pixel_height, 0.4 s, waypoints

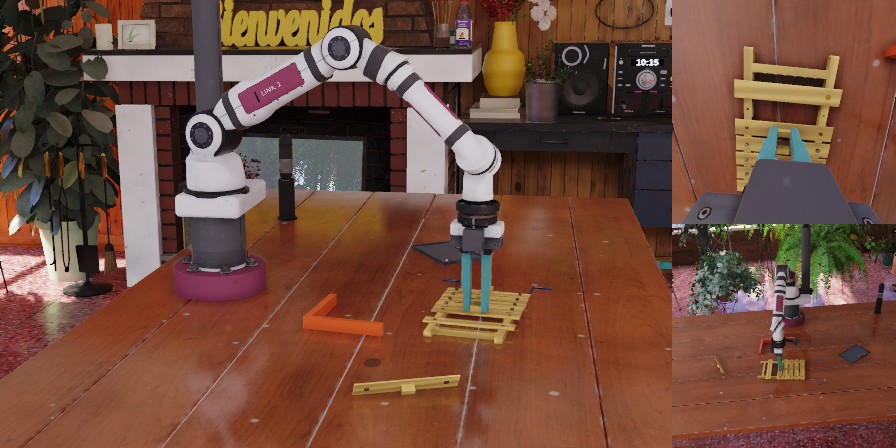R 224 487 1493, 0 100 0, -94 0 33, 17. Camera 514, 0 23 97, 100 1 0

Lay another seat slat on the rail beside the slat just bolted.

R475303027500500500515
